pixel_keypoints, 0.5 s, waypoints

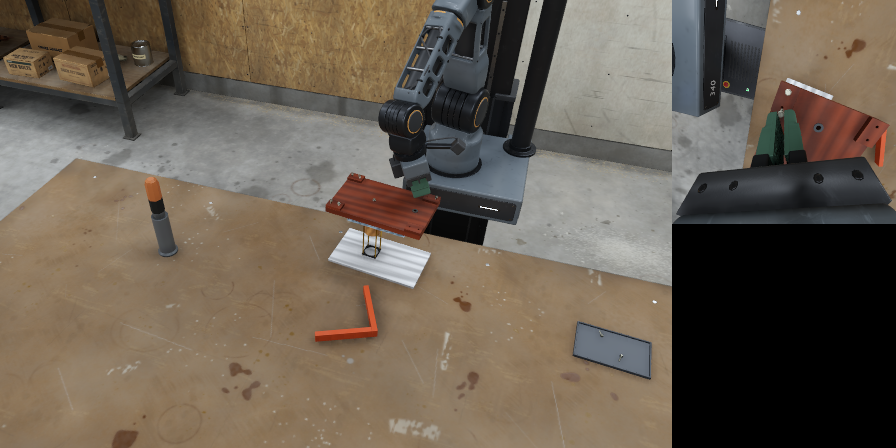R 188 -79 1294, 30 71 64, 9 64 -76, 6. Base. Camera 979, 0 -76 -65

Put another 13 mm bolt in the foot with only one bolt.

R571387504581447502583454506 B500500500
